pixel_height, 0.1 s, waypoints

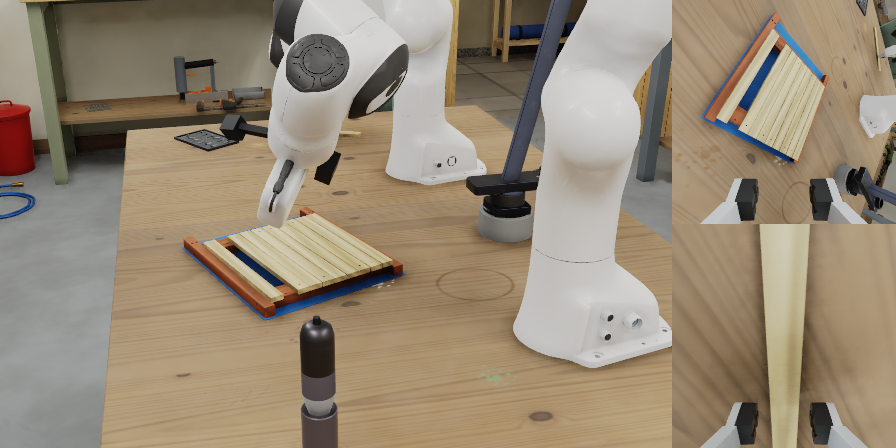R -24 598 2018, 0 100 0, 24 0 97, 36. L -64 390 1067, -15 71 69, 36 -61 71, 36. Camera 625, -1 40 92, 100 2 0

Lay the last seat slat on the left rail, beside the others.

R329127017500499500500 L294175236500499499500
